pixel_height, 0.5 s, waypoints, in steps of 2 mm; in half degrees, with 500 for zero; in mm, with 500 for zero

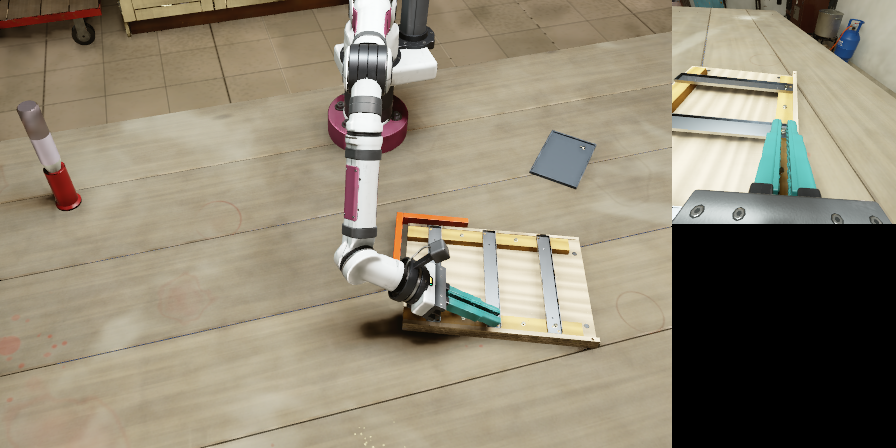R 247 873 595, 89 45 -10, -11 0 -99, 6. Camera 1668, 0 74 67, 100 0 0

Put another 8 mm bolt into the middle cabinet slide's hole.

R490315397500500500504
